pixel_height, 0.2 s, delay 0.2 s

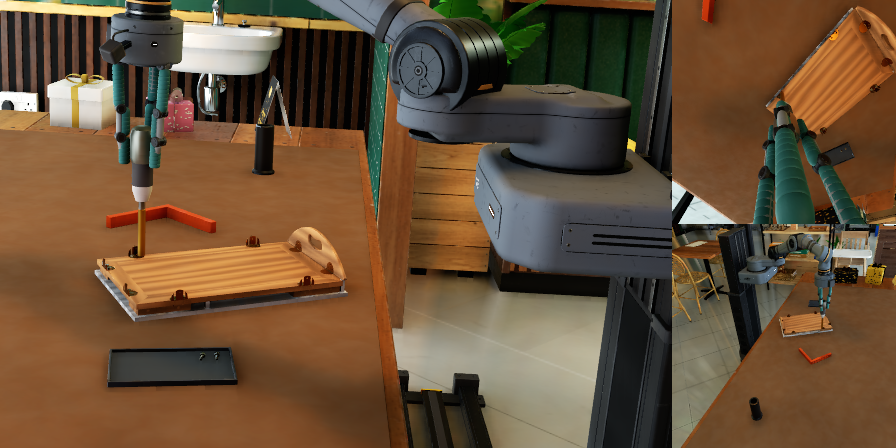R -262 348 1510, -3 100 2, 93 2 36, 37. Base. Camera 528, 2 28 96, 100 -6 0

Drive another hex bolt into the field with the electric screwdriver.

R142156176500500500483 B500500500
